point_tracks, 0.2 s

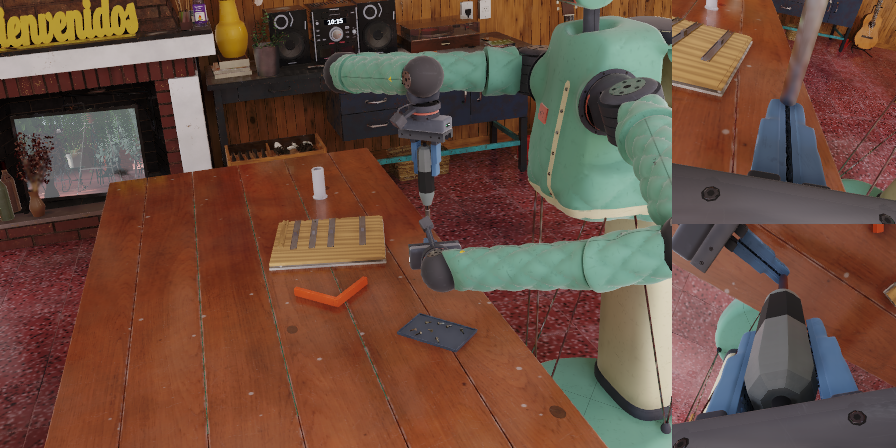R 203 -124 1708, 8 92 39, -82 -16 54, 34. L 216 44 1765, -1 -25 97, 100 -8 -1, 1. Camera 1659, -8 -92 -39
0: (423.7, 115.7, 1.660)
1: (436.4, 169.2, 1.693)
2: (415.1, 166.3, 1.722)
10: (435.3, 257.1, 1.649)
11: (432.9, 241.7, 1.765)
12: (423.8, 242.4, 1.765)

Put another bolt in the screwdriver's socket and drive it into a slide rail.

0: (423.7, 115.6, 1.661)
1: (429.7, 168.2, 1.702)
2: (421.7, 167.1, 1.713)
10: (435.3, 257.0, 1.649)
11: (435.9, 241.2, 1.765)
12: (420.7, 242.4, 1.765)
